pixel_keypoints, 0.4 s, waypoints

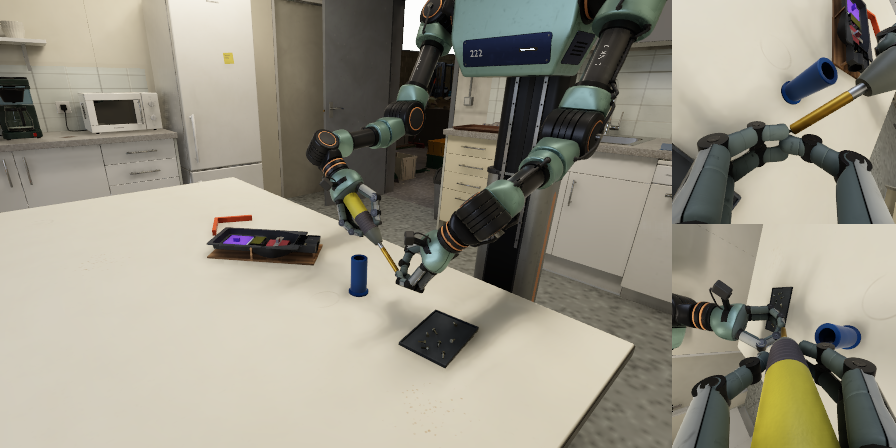R 76 2 847, 47 82 -33, -66 57 48, 28, tips 0 -22 145, 12 23 146, -12 22 146. L 141 115 805, -51 56 66, 5 -74 67, 0, tips 0 4 129, 12 -4 130, -12 -2 130. Base. Camera 1221, 0 -94 -35

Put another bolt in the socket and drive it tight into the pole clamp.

R507439499537494507526506491t500523490i500479492m500481494 L601535500563571500563582500t500495497i500505497m500504498 B500500500
